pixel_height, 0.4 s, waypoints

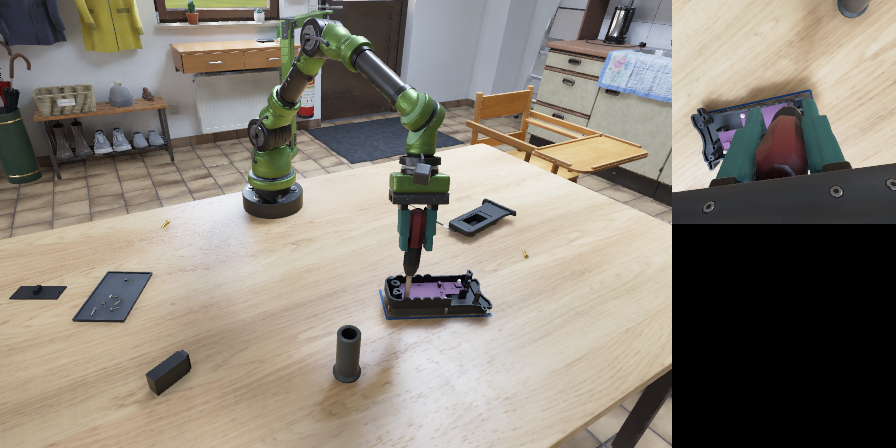R 153 411 624, 2 95 -31, -100 1 -3, 33. Camera 584, 2 52 86, 100 -3 0

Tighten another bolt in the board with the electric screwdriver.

R414243169502500500467
